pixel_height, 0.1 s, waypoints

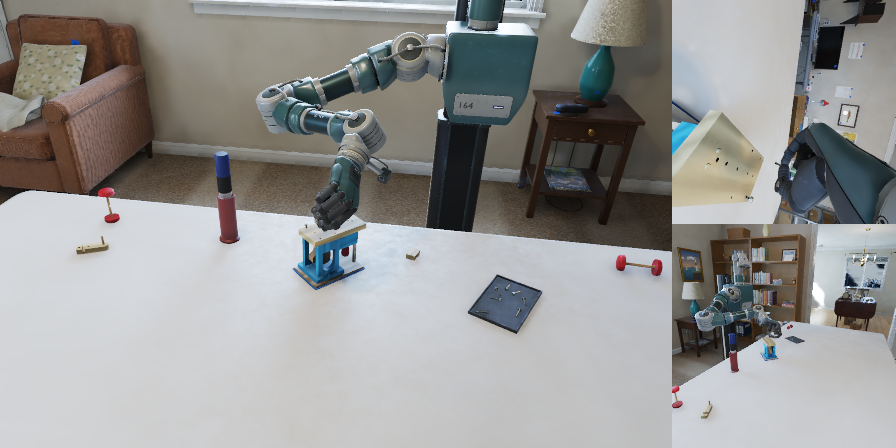R -33 525 876, -74 62 -27, 35 0 -94, 0, tips 18 40 106, 19 53 108, 7 43 71, -10 40 63, -21 40 57. Base. Camera 662, 1 51 86, 100 -1 0

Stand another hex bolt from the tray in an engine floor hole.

R314225135497500508500t500501500i500499499m500500499r500500500l500500500 B500499500
